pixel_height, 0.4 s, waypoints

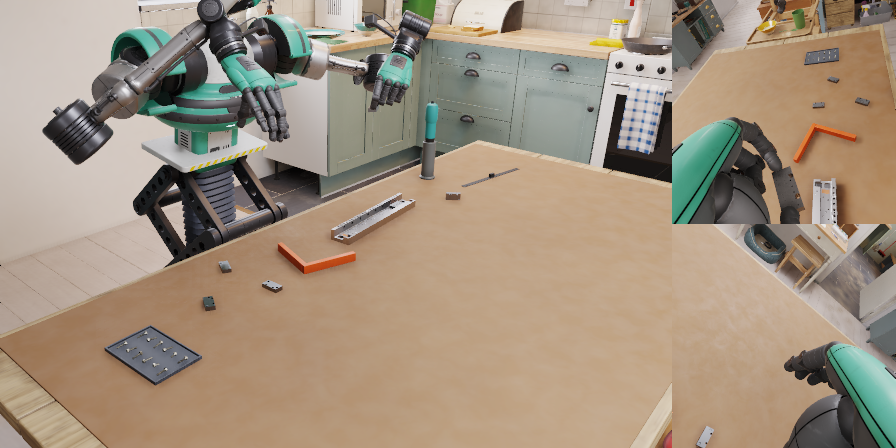R -138 320 1165, 0 100 0, 75 0 -66, 96, tips 15 -12 123, 21 106 124, 4 106 125, -13 107 122, -28 104 102. L 92 356 1467, -32 94 6, 19 0 98, 22, tips 16 -21 107, 17 -71 108, 6 -45 63, -10 -43 56, -22 -42 51. Base. Camera 658, 0 41 91, 100 -1 0

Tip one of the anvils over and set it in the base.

R261127337 L373108301500501500485t500490497i502510496m500500500r500500500l500500500 B500500500
